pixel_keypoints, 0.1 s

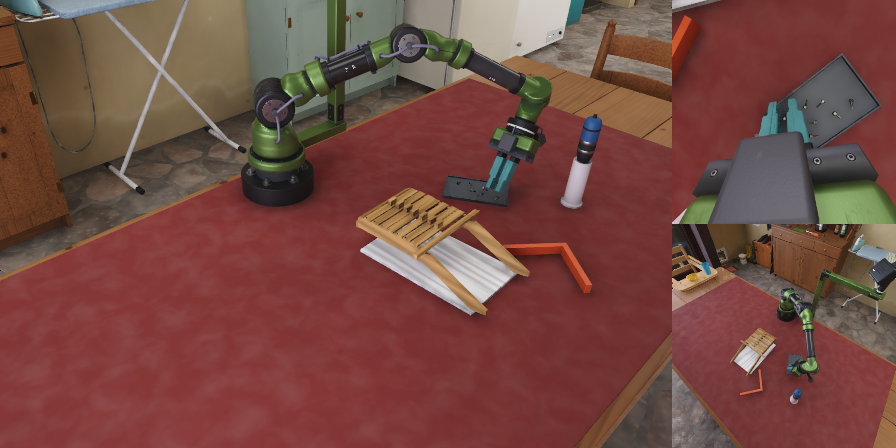R 364 -88 1387, -36 92 19, -73 -40 56, 13. Camera 771, 1 -82 -58

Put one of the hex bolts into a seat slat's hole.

R685371502666447500655438502
